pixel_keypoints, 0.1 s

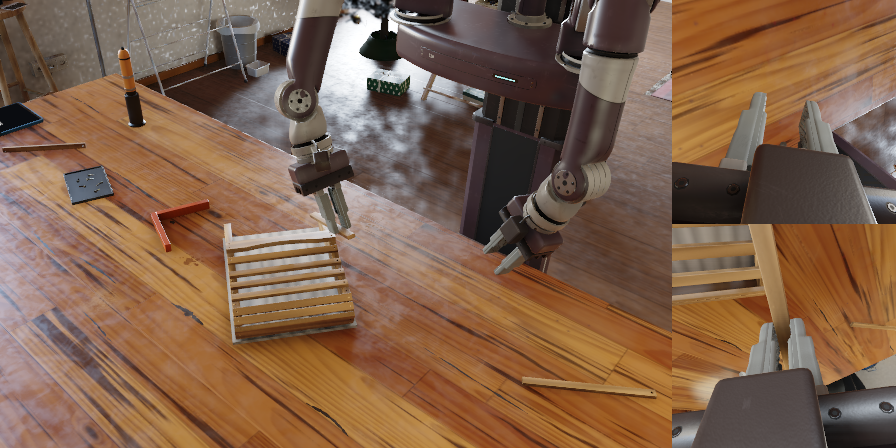R 4 -1 1103, 31 90 30, 89 -39 25, 13. L 280 58 1092, -34 55 76, -34 -82 45, 32. Base. Camera 825, 0 -81 -58

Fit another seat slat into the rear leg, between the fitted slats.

R481417493494516499503509501 L720518488678565488689599485 B500500500
